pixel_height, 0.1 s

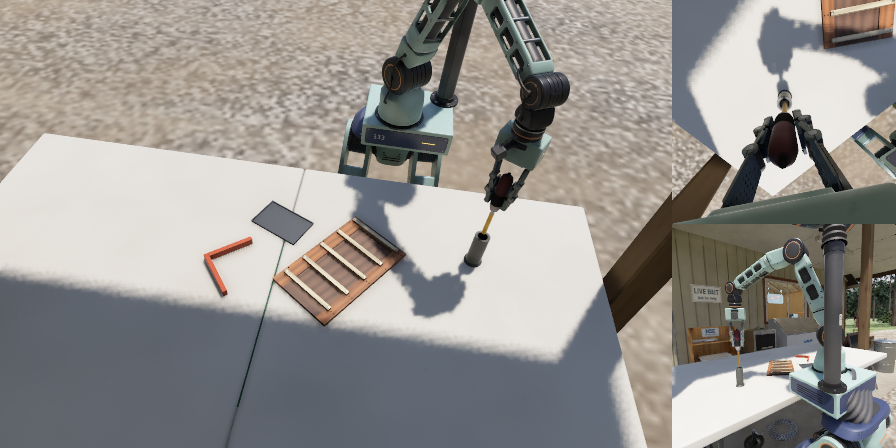R 421 791 800, -2 100 -3, -78 1 62, 30. Base. Camera 1035, 4 75 66, 100 -5 0

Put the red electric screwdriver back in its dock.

R498198239500500499471 B500500500
